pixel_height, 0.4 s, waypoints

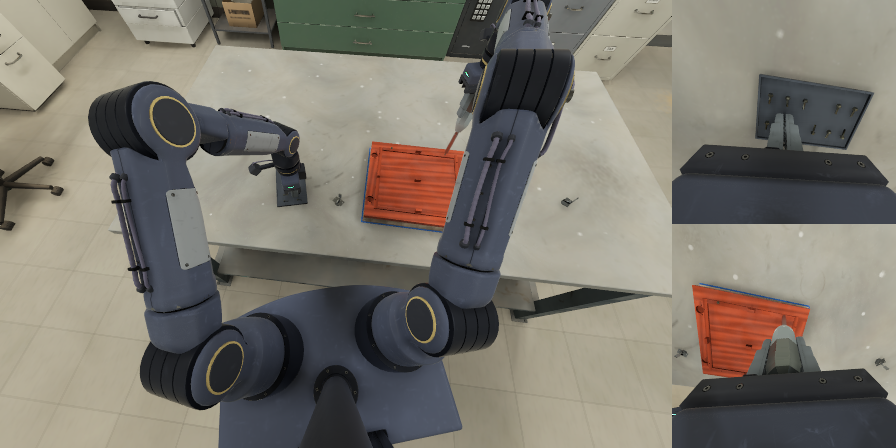R 360 477 587, 0 100 0, 99 0 14, 34. L -132 675 457, 0 100 0, -20 0 98, 2. Base. Camera 690, 0 89 45, 100 0 0

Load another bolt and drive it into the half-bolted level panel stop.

R468110213500500501467 L294192014500498500498 B500500500
